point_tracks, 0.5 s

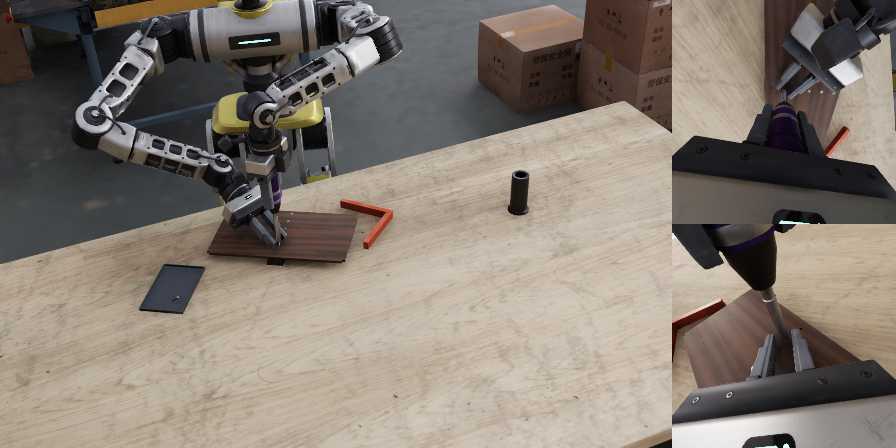R -132 30 1849, 65 73 -23, -71 46 -54, 22. L -134 -56 1776, 7 81 59, 34 -57 74, 33. Base. Camera 1139, -7 -81 -59
0: (241.3, 197.5, 1.876)
1: (282.1, 232.4, 1.860)
2: (268.0, 241.2, 1.837)
10: (265.0, 147.8, 1.705)
11: (276.7, 189.6, 1.795)
12: (266.7, 203.4, 1.756)
base: (0.000, 0.000, 0.000)

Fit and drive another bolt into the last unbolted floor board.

0: (241.3, 198.0, 1.877)
1: (281.9, 233.0, 1.861)
2: (267.8, 241.9, 1.839)
10: (264.1, 147.5, 1.705)
11: (274.3, 191.5, 1.788)
12: (267.8, 200.7, 1.762)
